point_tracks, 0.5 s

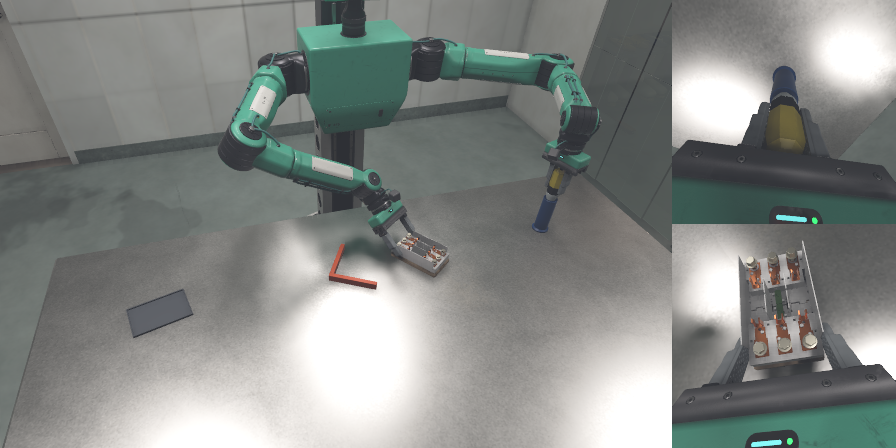R 202 57 1337, 57 82 9, -63 51 -58, 79. L 626 -108 1324, 1 76 65, -51 -55 66, 33. Base. Camera 943, -1 -76 -65
0: (381.8, 208.5, 1.326)
1: (414.2, 233.8, 1.366)
2: (395.5, 252.0, 1.308)
10: (567.8, 148.7, 1.246)
11: (546.8, 180.5, 1.341)
12: (562.1, 189.8, 1.306)
base: (0.000, 0.000, 0.000)

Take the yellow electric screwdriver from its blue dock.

0: (381.9, 210.6, 1.329)
1: (413.1, 236.7, 1.367)
2: (396.2, 253.1, 1.316)
10: (570.8, 141.2, 1.230)
11: (554.1, 176.7, 1.314)
12: (559.9, 180.2, 1.301)
